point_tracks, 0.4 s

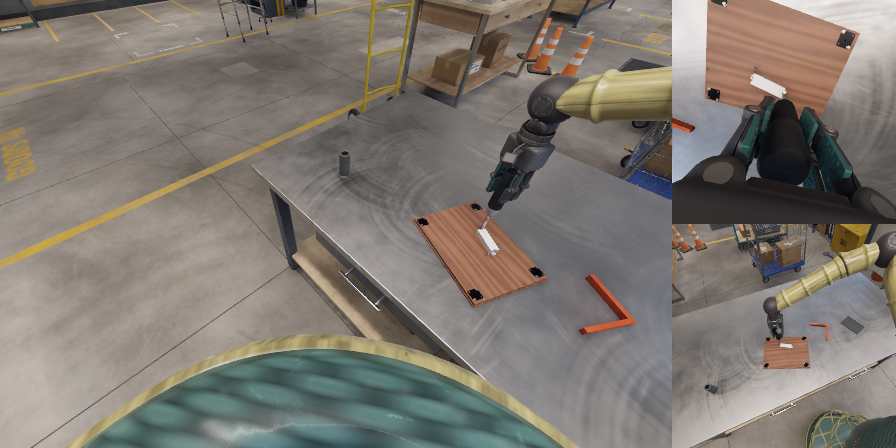R 432 -88 703, 4 65 76, -32 -71 62, 34. Camera 664, 0 -64 -77
0: (525.6, 148.8, 0.612)
1: (510.4, 195.5, 0.686)
2: (495.5, 182.2, 0.720)

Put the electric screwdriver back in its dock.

0: (525.3, 150.4, 0.615)
1: (505.2, 192.3, 0.700)
2: (499.7, 187.3, 0.712)
